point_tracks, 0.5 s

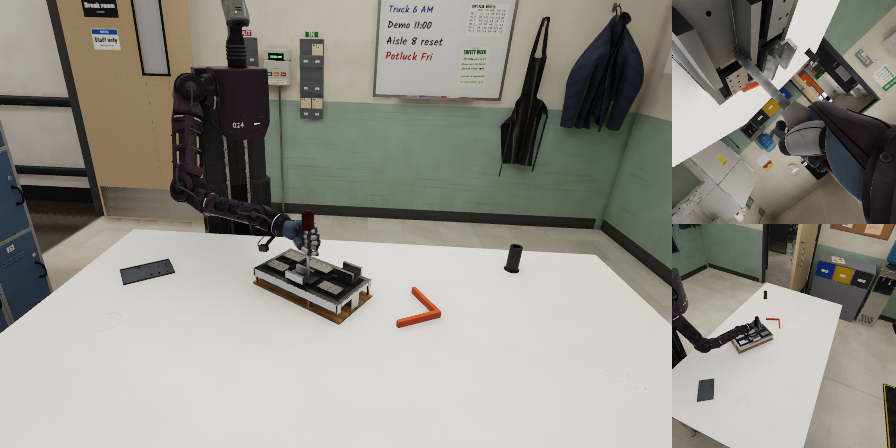R -55 68 1052, 42 44 -79, 88 1 48, 0, tips 31 55 86, 16 29 61, 5 27 61, -7 23 58, -18 23 57. Base. Camera 671, 2 -91 -41
0: (297.4, 228.5, 1.147)
1: (310.1, 249.3, 1.047)
2: (317.1, 249.2, 1.056)
3: (0.031, 0.055, 0.086)
4: (0.016, 0.029, 0.061)
5: (0.005, 0.027, 0.061)
6: (-0.007, 0.023, 0.058)
7: (-0.018, 0.023, 0.057)
base: (0.000, 0.000, 0.000)

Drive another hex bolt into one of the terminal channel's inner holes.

0: (297.7, 228.5, 1.148)
1: (310.5, 249.5, 1.048)
2: (317.5, 249.4, 1.057)
3: (0.029, 0.058, 0.084)
4: (0.018, 0.038, 0.045)
5: (0.004, 0.036, 0.047)
6: (-0.009, 0.036, 0.046)
7: (-0.018, 0.035, 0.036)
